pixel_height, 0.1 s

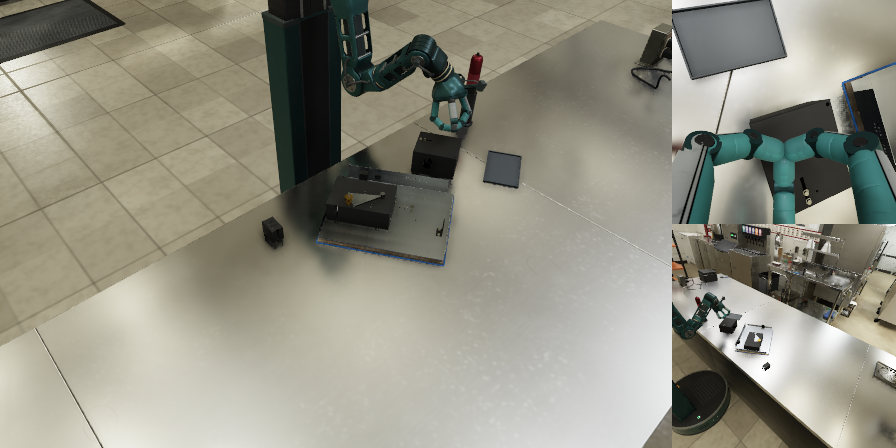R 322 828 1224, 18 91 -37, -89 -1 -46, 0, tips 0 -9 135, 7 4 135, -7 4 134. Base. Camera 932, 0 69 72, 100 0 0

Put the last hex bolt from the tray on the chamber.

R445132100518528492500t500507495i488497491m513494488 B500500500
